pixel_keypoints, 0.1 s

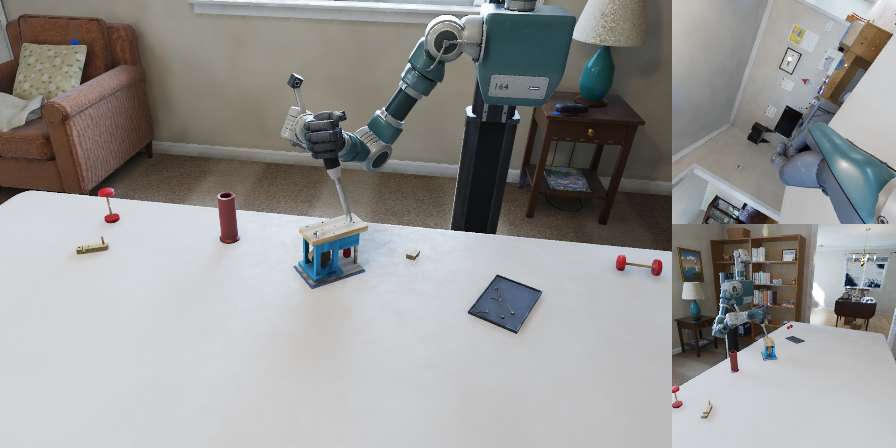R 29 -183 994, 85 3 -53, -50 39 -77, 0, tips 35 65 102, 20 41 65, 5 39 66, -9 33 65, -21 29 64. Base. Camera 662, 1 -86 -51

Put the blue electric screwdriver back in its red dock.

R463357498517349498512353498t499502498i500505490m499505488r498507483l499511484 B500500500
